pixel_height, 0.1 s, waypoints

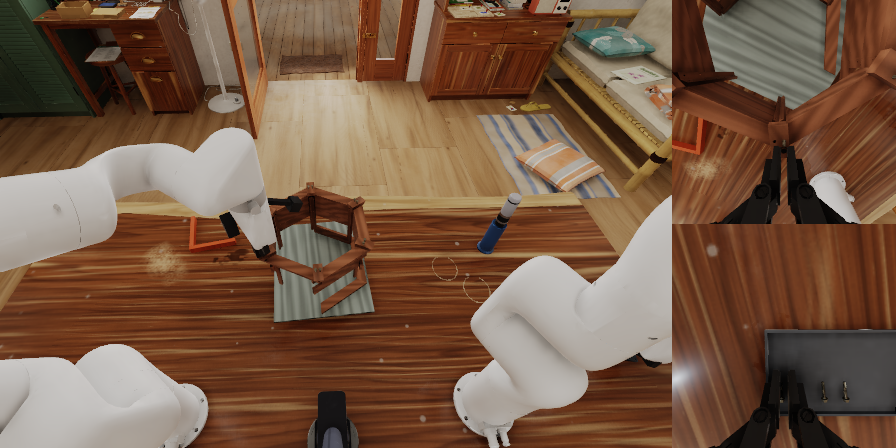R 677 773 268, -20 98 3, 18 0 98, 8. L -166 582 421, 0 100 0, 53 0 -85, 6. Camera 804, 0 77 64, 100 0 0

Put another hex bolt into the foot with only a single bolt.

R623347029500500500495 L259245222500500500494
